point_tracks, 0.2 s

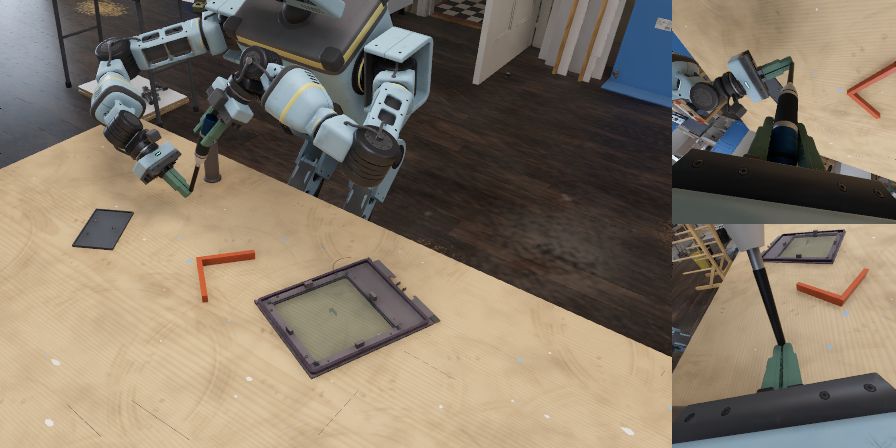R -361 -80 1620, 71 70 7, -44 51 -73, 2. L -293 -197 1488, -65 67 36, 48 73 -48, 30. Base. Camera 989, 4 -80 -59
0: (149.1, 154.6, 1.612)
1: (188.0, 187.8, 1.628)
2: (182.5, 192.1, 1.612)
10: (235.3, 94.3, 1.445)
11: (207.3, 141.8, 1.476)
12: (198.5, 126.6, 1.500)
base: (0.000, 0.000, 0.000)

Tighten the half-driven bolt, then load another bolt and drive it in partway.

0: (149.2, 154.6, 1.612)
1: (187.8, 187.9, 1.627)
2: (182.8, 191.9, 1.613)
10: (234.3, 92.2, 1.448)
11: (205.8, 137.2, 1.484)
12: (200.9, 131.3, 1.491)
